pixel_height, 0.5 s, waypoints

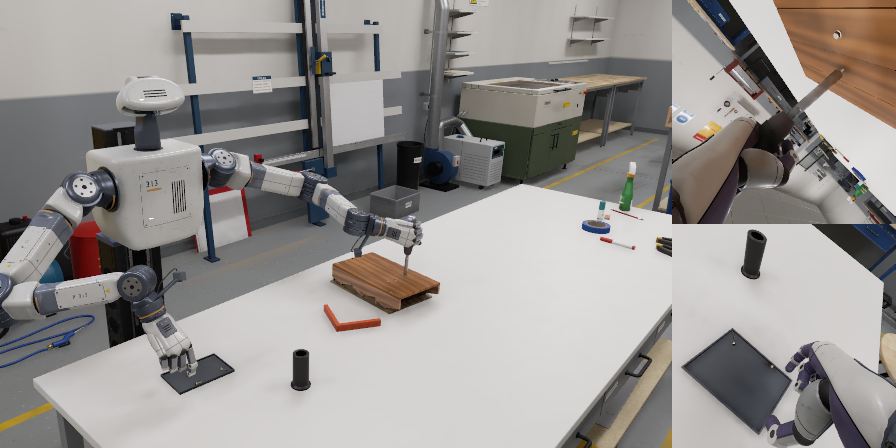R -348 765 1166, -8 97 23, 79 21 -58, 42, tips 15 8 118, 15 86 119, 6 43 74, -10 40 66, -21 39 60. L 281 625 1717, 71 10 70, -67 -21 71, 0, tips 35 -64 103, 20 -39 66, 5 -37 66, -9 -31 64, -22 -30 63. Base. Camera 815, 1 33 94, 100 -3 0

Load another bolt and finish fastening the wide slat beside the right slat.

R176365051500500500501t499501500i500500500m499500500r500500500l500500500 L420233191500500500500t500499500i500494492m500492494r499490492l499489484 B500500500
